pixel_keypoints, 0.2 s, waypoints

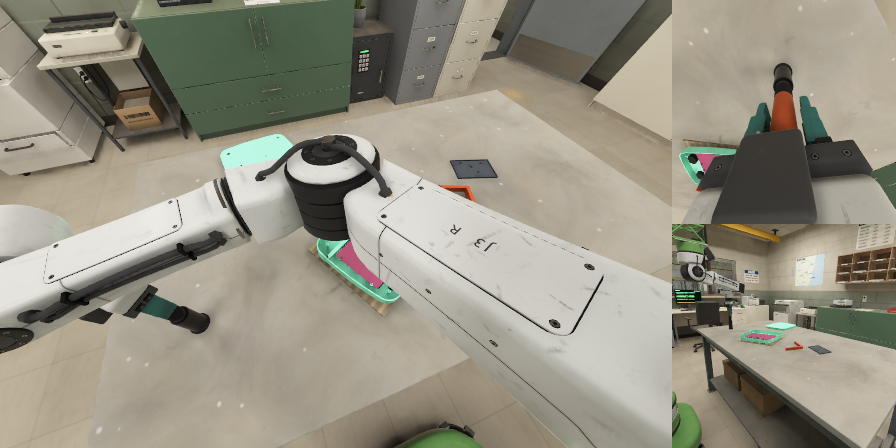R -337 150 426, 0 55 84, -94 -29 19, 44. Base. Head -20 56. Camera 1368, 0 -56 -83

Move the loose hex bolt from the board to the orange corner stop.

R260584483 B500500500
